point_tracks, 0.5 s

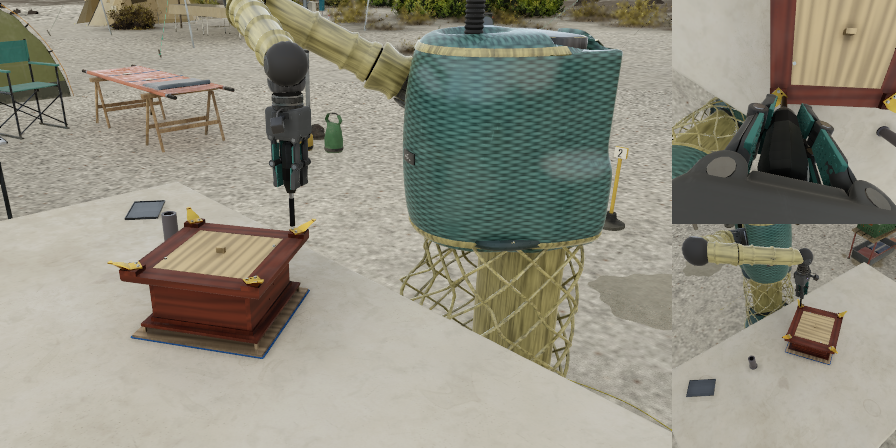R -95 -98 1296, 1 93 36, -87 -17 47, 29. Base. Camera 661, -1 -93 -37
0: (287.4, 119.1, 1.252)
1: (299.5, 177.7, 1.285)
2: (279.8, 174.4, 1.308)
base: (0.000, 0.000, 0.000)

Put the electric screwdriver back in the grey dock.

0: (268.5, 101.9, 1.268)
1: (275.2, 159.3, 1.307)
2: (267.4, 158.2, 1.317)
